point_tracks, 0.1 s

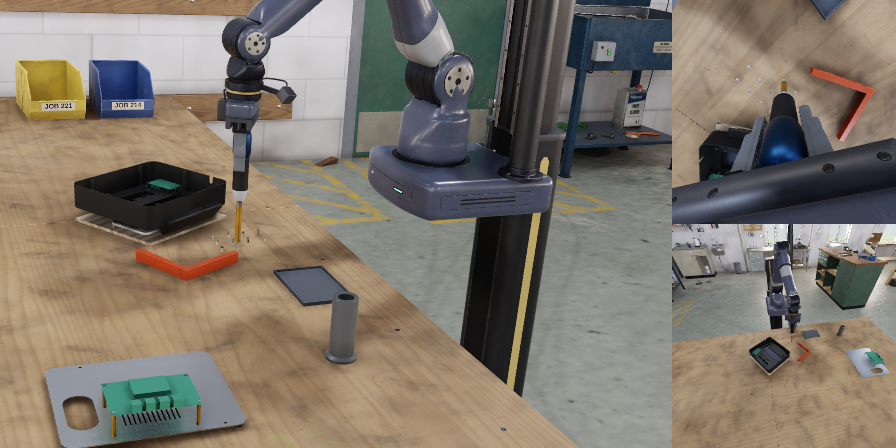R -176 -116 1747, -8 94 34, -5 33 -94, 35. Base. Camera 664, 8 -94 -33
0: (242.7, 96.4, 1.707)
1: (242.0, 156.4, 1.773)
2: (237.8, 164.4, 1.722)
base: (0.000, 0.000, 0.000)

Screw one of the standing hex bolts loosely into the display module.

0: (243.4, 97.0, 1.706)
1: (241.4, 159.6, 1.755)
2: (239.8, 162.5, 1.736)
